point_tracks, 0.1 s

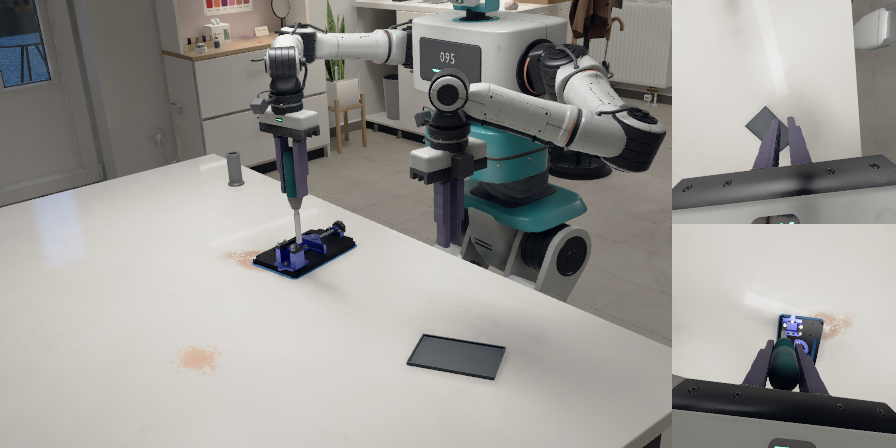R -86 -73 1523, 6 92 38, -73 -22 65, 35. L 196 24 1276, 6 92 38, 85 -25 47, 14. Base. Camera 703, -6 -92 -38
0: (288.4, 131.4, 1.477)
1: (302.7, 190.2, 1.505)
2: (284.3, 185.1, 1.541)
10: (447.9, 171.1, 1.230)
11: (455.4, 234.3, 1.284)
12: (440.4, 239.4, 1.268)
base: (0.000, 0.000, 0.000)

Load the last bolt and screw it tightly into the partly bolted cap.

0: (288.5, 133.1, 1.479)
1: (301.1, 191.3, 1.510)
2: (286.0, 187.1, 1.539)
10: (448.0, 171.1, 1.230)
11: (455.5, 234.3, 1.284)
12: (440.4, 239.3, 1.268)
